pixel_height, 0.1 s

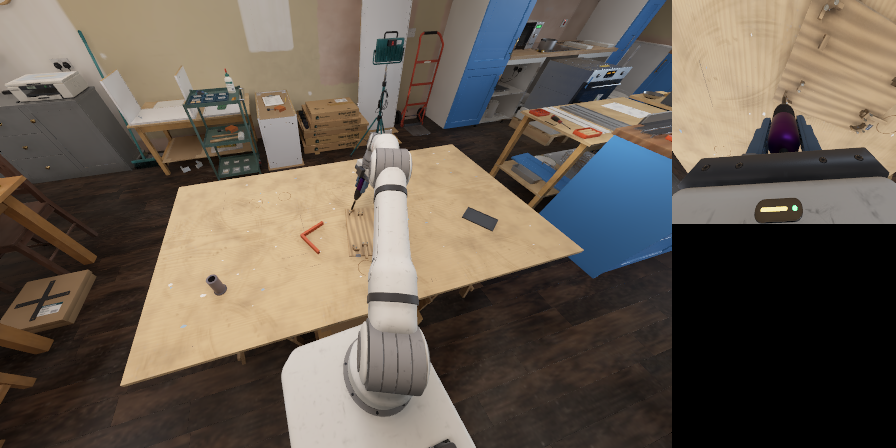R 113 659 822, -22 97 -1, 48 10 -87, 35. Base. Head -19 48. Camera 824, 0 74 67, 100 0 0

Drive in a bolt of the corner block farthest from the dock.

R362187162499501508465 B500500500 E501500
